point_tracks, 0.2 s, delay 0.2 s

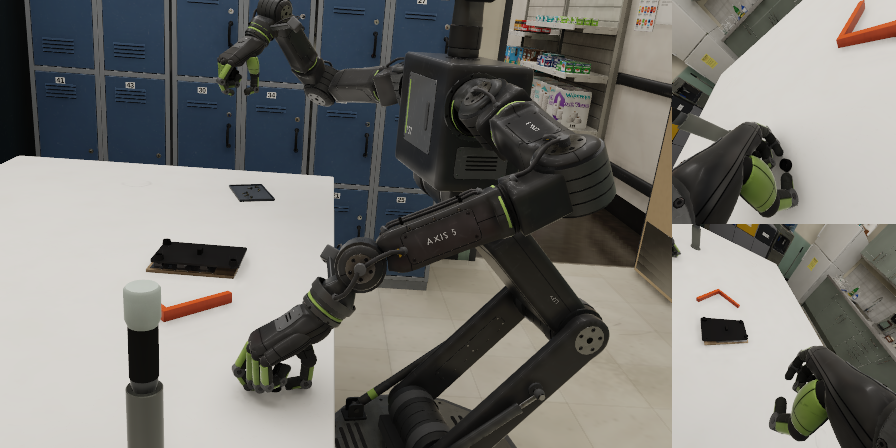R -223 -290 1505, -7 95 31, -74 16 -65, 15, tips 17 26 106, 17 68 107, 7 43 74, -10 41 66, -21 40 59. L -85 233 905, -6 95 31, 98 -1 21, 15, tips 17 -26 106, 17 -68 108, 6 -43 74, -10 -40 66, -21 -39 60. Base. Camera 507, 7 -95 -31
0: (239.0, 42.2, 1.467)
1: (244.0, 96.1, 1.516)
2: (231.2, 96.6, 1.494)
3: (0.017, 0.026, 0.106)
4: (0.017, 0.068, 0.107)
5: (0.007, 0.043, 0.074)
6: (-0.010, 0.041, 0.066)
7: (-0.021, 0.040, 0.059)
10: (276.6, 313.1, 0.868)
11: (286.0, 391.2, 0.909)
12: (261.0, 392.7, 0.902)
13: (0.017, -0.026, 0.106)
14: (0.017, -0.068, 0.108)
15: (0.006, -0.043, 0.074)
16: (-0.010, -0.040, 0.066)
17: (-0.021, -0.039, 0.060)
base: (0.000, 0.000, 0.000)

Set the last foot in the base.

0: (239.0, 42.1, 1.467)
1: (244.1, 96.0, 1.517)
2: (231.2, 96.6, 1.493)
3: (0.017, 0.025, 0.107)
4: (0.017, 0.069, 0.107)
10: (277.3, 313.2, 0.868)
11: (283.5, 391.5, 0.909)
12: (264.4, 392.7, 0.903)
13: (0.017, -0.031, 0.105)
14: (0.017, -0.063, 0.106)
15: (0.006, -0.043, 0.072)
16: (-0.010, -0.040, 0.064)
17: (-0.021, -0.039, 0.058)
